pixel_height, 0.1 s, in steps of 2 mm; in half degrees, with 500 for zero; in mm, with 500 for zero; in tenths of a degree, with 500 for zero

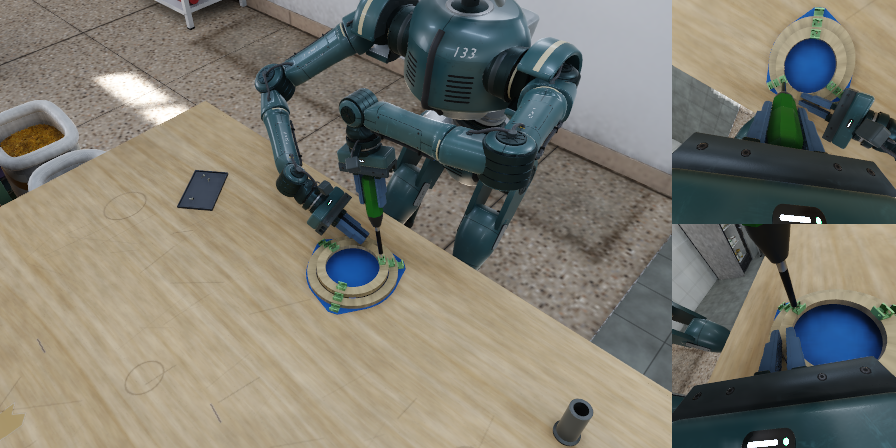R 30 951 887, 77 46 -44, -50 0 -87, 8. L 52 809 862, 13 98 -18, -86 20 47, 33. Base. Camera 1759, -2 72 70, 100 3 0

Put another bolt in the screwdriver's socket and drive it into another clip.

R361235404500500500501 L372199473500500500467
